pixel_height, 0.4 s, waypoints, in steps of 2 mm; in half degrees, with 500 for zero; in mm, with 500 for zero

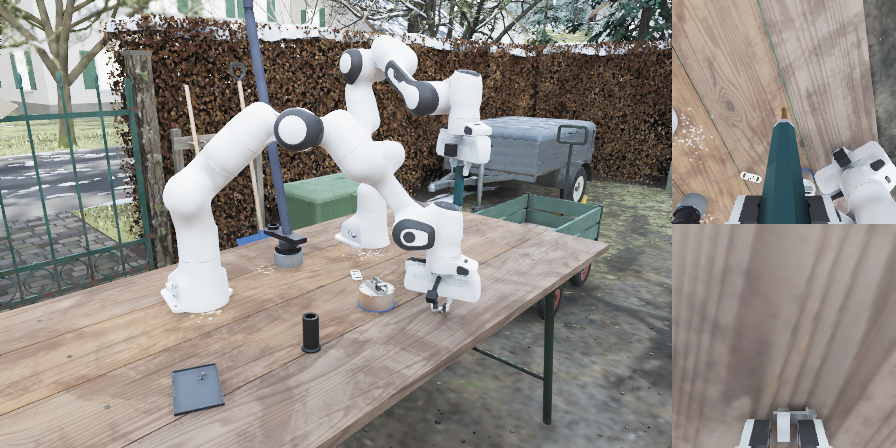R 281 604 1182, 0 100 1, -89 0 45, 17. L 372 280 1428, -1 100 -1, 44 0 -90, 28. Camera 1387, 0 30 95, 100 0 0

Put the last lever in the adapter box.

R439305391500500500483 L459169554500500500472
